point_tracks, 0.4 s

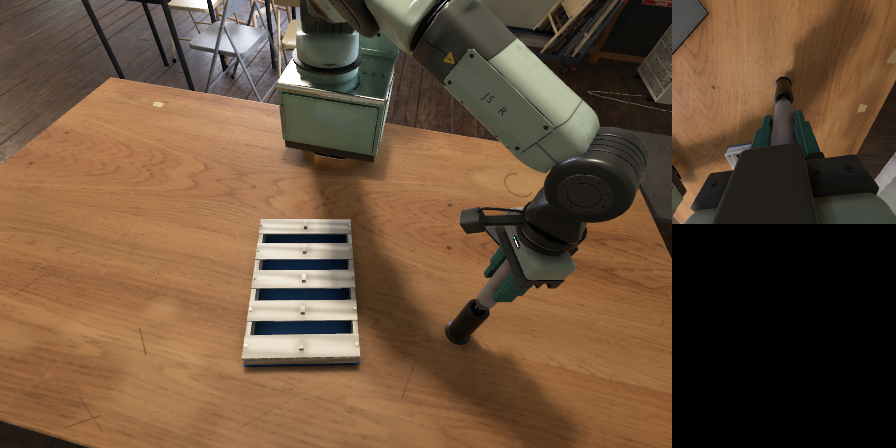R 248 89 509, -3 62 78, 3 79 -62, 30. Camera 651, 4 -61 -79
0: (540.1, 235.3, 0.414)
1: (494.0, 267.8, 0.524)
2: (505.0, 297.7, 0.493)

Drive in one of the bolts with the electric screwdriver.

0: (579.1, 190.2, 0.351)
1: (521.5, 247.2, 0.451)
2: (527.2, 260.0, 0.439)
